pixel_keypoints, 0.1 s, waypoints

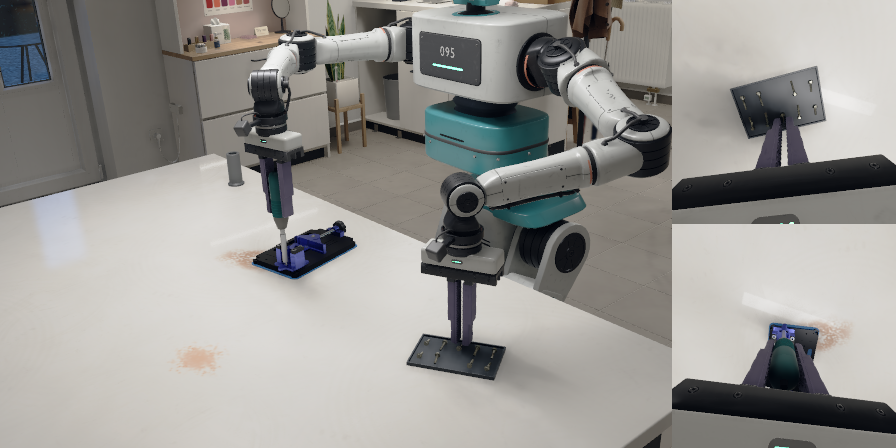R -117 -33 1538, 7 92 38, -73 -21 65, 35. L 217 192 1269, 6 92 38, -87 -13 47, 9. Base. Camera 703, -6 -92 -38

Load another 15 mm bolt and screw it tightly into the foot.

R438392499450477502436470497 L624576502614666503633672501 B500500500
